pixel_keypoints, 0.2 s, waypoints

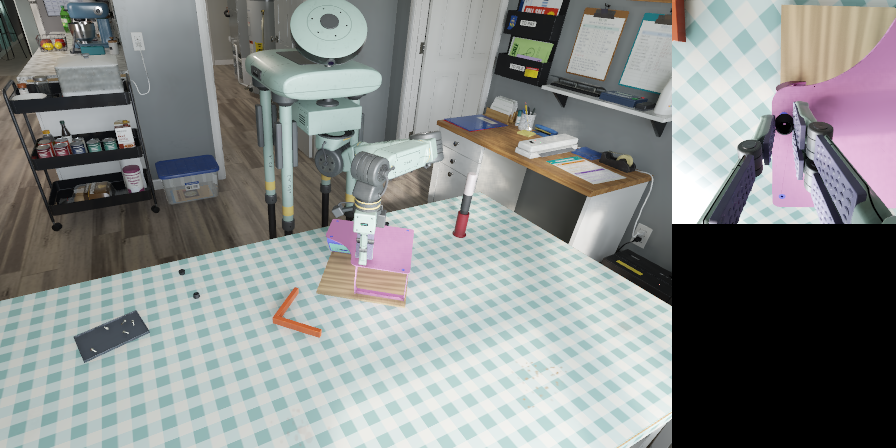R 72 82 1072, -3 85 52, 19 -51 84, 16. Base. Camera 777, 3 -85 -52

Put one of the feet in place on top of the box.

R528490504523557497526541509 B500500500
